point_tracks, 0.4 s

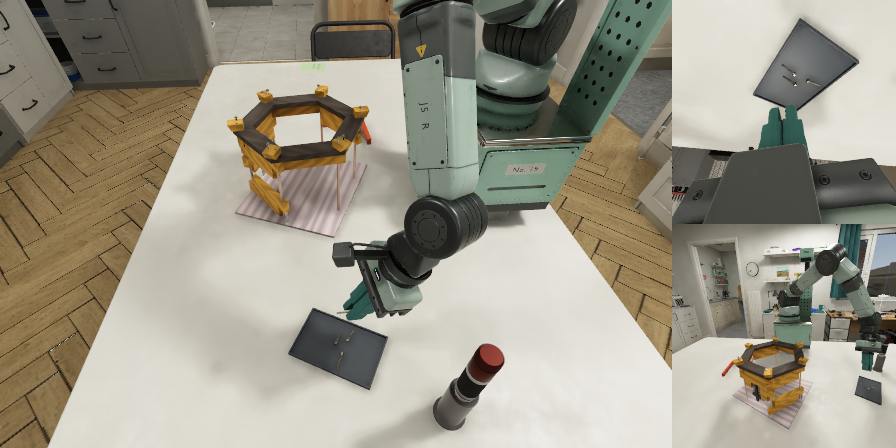R 31 134 548, -43 61 67, 28 79 -55, 6. Camera 584, -1 -70 -72
0: (396.0, 268.1, 0.468)
1: (352.1, 300.4, 0.556)
2: (357.1, 315.6, 0.541)

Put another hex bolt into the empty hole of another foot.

0: (399.7, 257.4, 0.471)
1: (351.4, 288.6, 0.556)
2: (351.9, 300.0, 0.544)
